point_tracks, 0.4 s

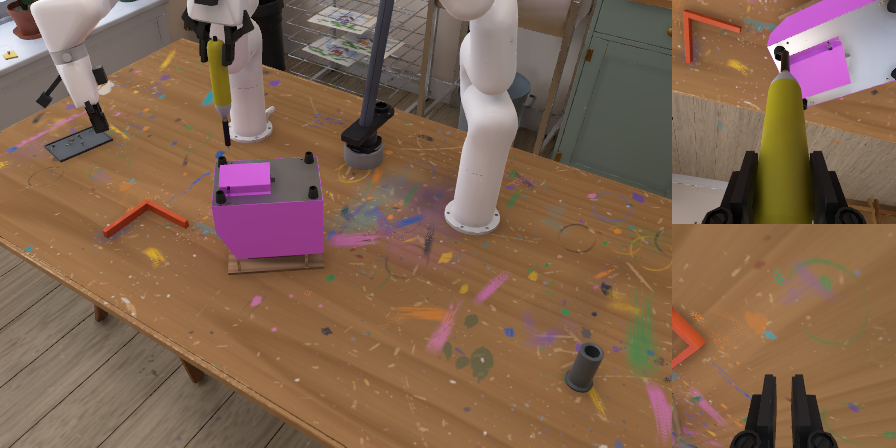R -563 -245 1451, 22 84 49, -29 -42 86, 10. L -213 -312 1094, -11 89 45, 95 22 -20, 33. Camera 928, 1 -75 -66
0: (76.3, 71.1, 1.392)
1: (97.5, 121.7, 1.438)
2: (98.1, 118.2, 1.464)
10: (217.3, -23.1, 1.040)
11: (229.7, 50.9, 1.089)
12: (202.4, 46.1, 1.100)

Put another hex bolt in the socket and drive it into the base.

0: (69.6, 73.9, 1.437)
1: (84.1, 123.6, 1.490)
2: (91.6, 118.4, 1.513)
10: (218.5, -22.4, 1.043)
11: (222.3, 50.0, 1.094)
12: (212.1, 48.2, 1.098)
